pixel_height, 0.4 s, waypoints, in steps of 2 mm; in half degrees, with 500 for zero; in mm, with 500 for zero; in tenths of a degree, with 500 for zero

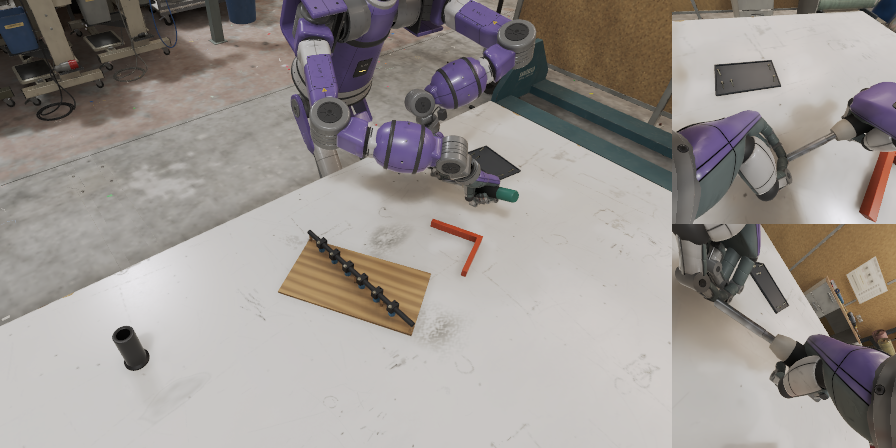R 379 805 890, 20 94 -27, 79 1 61, 0, tips 35 64 103, 20 37 68, 6 36 68, -9 34 61. L 293 803 1008, -11 75 -66, -79 -47 -39, 0, tips 17 -41 106, 19 -54 108, 7 -45 63, -10 -43 56. Base. Camera 1596, 0 69 72, 100 -1 0

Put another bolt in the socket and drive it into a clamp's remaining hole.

R480210396499500499500t499501499i501509489m500507492r500510492 L436181394499500499500t502497499i501504498m500501502r500501502 B500499500
